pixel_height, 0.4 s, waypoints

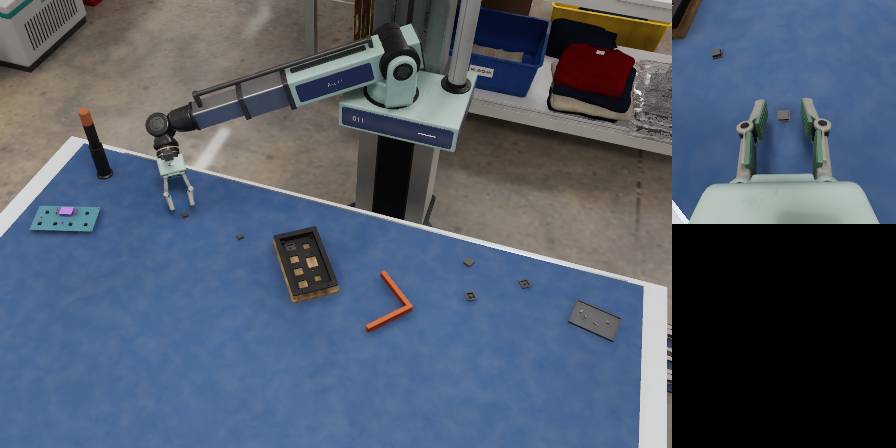R -412 1350 1269, 28 56 -78, -94 0 -34, 42. Base. Camera 1390, 1 75 66, 100 -1 0

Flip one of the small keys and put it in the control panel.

R182207022499500499485 B500499500
